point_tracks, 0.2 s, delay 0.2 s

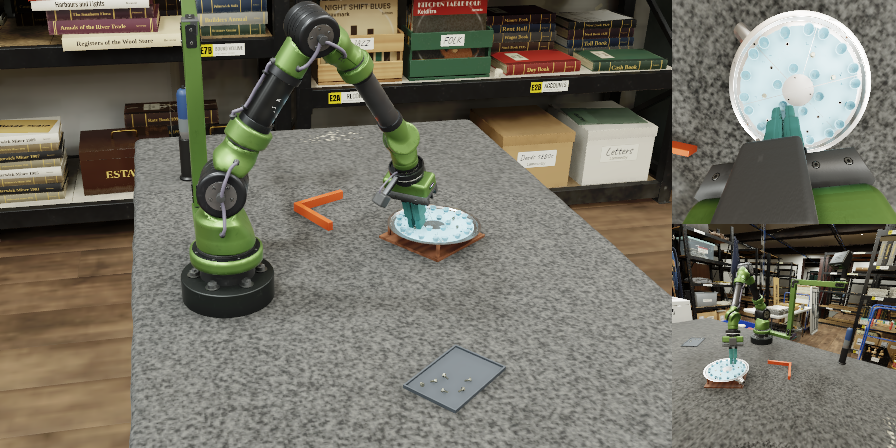R 167 -8 1704, 20 71 68, 86 20 -47, 6. Camera 1534, 1 -90 -43
0: (407.4, 175.7, 1.623)
1: (409.9, 217.8, 1.710)
2: (421.4, 220.4, 1.698)

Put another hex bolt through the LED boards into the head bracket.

0: (407.3, 175.8, 1.622)
1: (408.6, 217.5, 1.711)
2: (422.7, 220.6, 1.696)
